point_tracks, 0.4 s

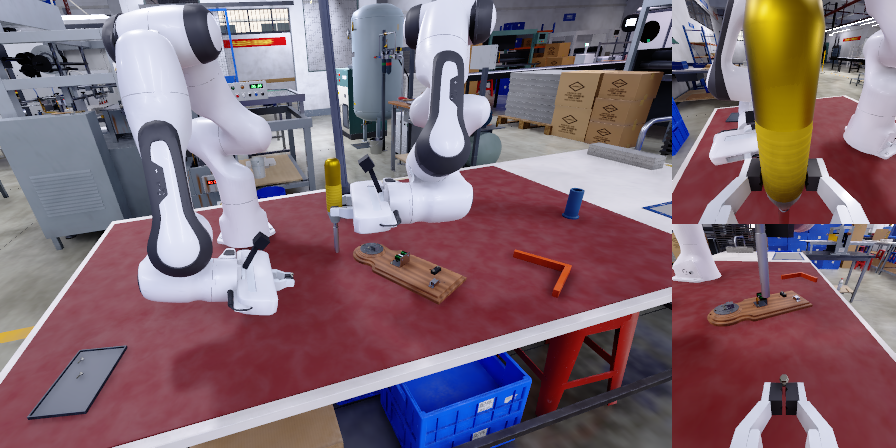R -106 122 744, 94 5 32, 28 40 -87, 3. L 0 -38 730, -100 4 1, -1 -44 90, 33. Camera 519, -6 -90 -44
0: (229.5, 278.9, 0.705)
1: (285.9, 275.9, 0.754)
2: (287.5, 281.5, 0.734)
10: (390.8, 203.0, 0.728)
11: (335.0, 200.7, 0.754)
12: (335.2, 210.6, 0.706)

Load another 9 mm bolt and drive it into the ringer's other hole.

0: (263.2, 276.2, 0.741)
1: (315.4, 263.6, 0.780)
2: (317.9, 269.4, 0.758)
10: (379.6, 206.4, 0.713)
11: (322.7, 207.3, 0.722)
12: (322.5, 211.1, 0.704)
